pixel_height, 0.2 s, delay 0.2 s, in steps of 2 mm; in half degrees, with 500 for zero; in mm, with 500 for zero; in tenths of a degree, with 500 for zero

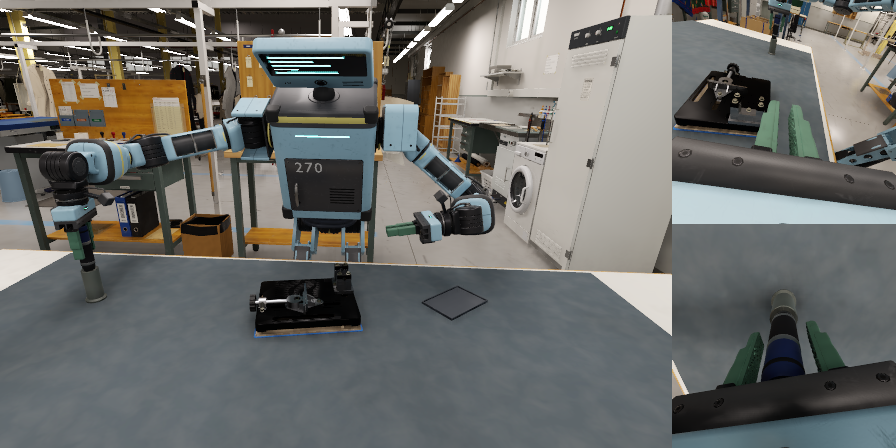R -622 372 840, 0 100 0, 19 0 -98, 50. L 150 343 918, -99 15 -1, -1 0 100, 13. Base. Camera 1271, 0 33 94, 100 -1 0

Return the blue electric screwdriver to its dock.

R079229476500500500500 L390230464500500500500 B500500500
